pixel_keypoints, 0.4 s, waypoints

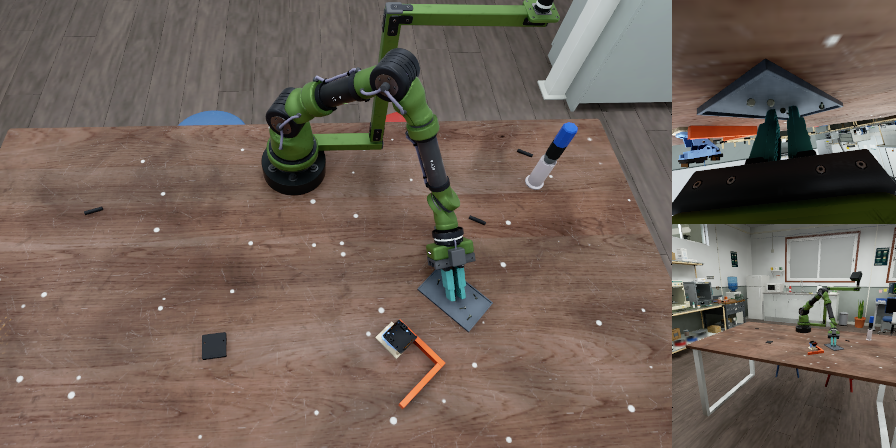R 275 160 1065, 17 97 18, 97 -19 15, 14. Camera 1013, 2 -51 -86

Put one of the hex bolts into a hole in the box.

R611527500613603501622601499
